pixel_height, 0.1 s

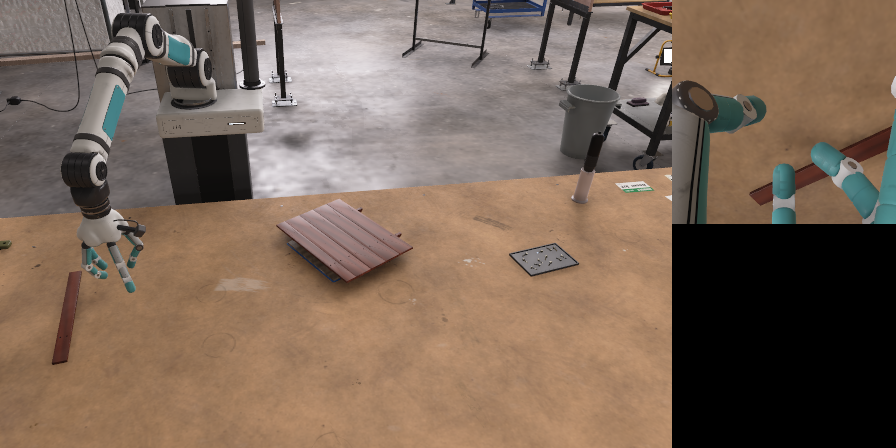R -514 769 962, 1 100 0, -94 1 -34, 46, tips 0 -34 146, 111 -36 131, 17 24 146, -17 24 146, -111 -36 131. Base. Camera 864, 0 56 83, 100 0 0

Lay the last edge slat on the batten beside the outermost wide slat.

R091274092500504500504t500501501i502499498m502503500r497503501l498500498 B500500500
